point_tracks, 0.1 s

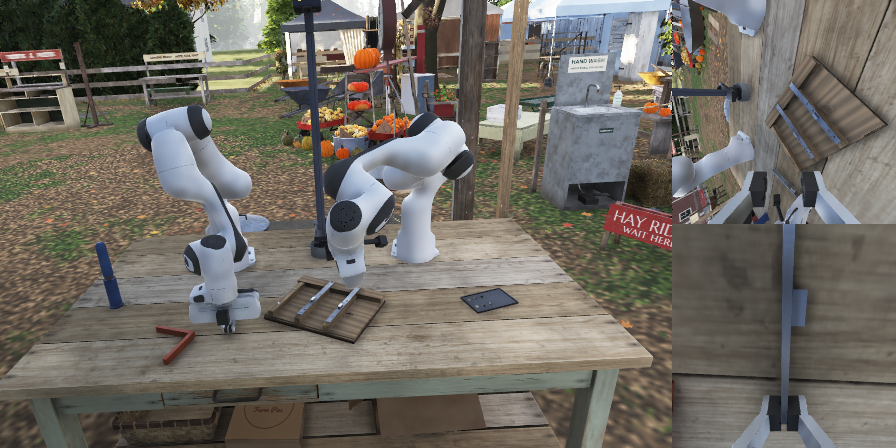R -317 307 1333, 5 93 37, 100 -8 5, 4. L 26 88 1217, 2 37 93, 21 91 -37, 28. Camera 798, -5 -92 -38
0: (221.3, 291.6, 1.288)
1: (223.2, 327.4, 1.333)
2: (231.4, 326.6, 1.334)
10: (344.6, 240.6, 1.105)
11: (346.6, 264.1, 1.208)
12: (342.8, 247.4, 1.225)

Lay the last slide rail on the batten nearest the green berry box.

0: (225.0, 282.4, 1.273)
1: (227.2, 318.6, 1.319)
2: (234.0, 318.6, 1.317)
10: (344.6, 240.6, 1.105)
11: (346.6, 264.1, 1.208)
12: (342.7, 247.4, 1.225)
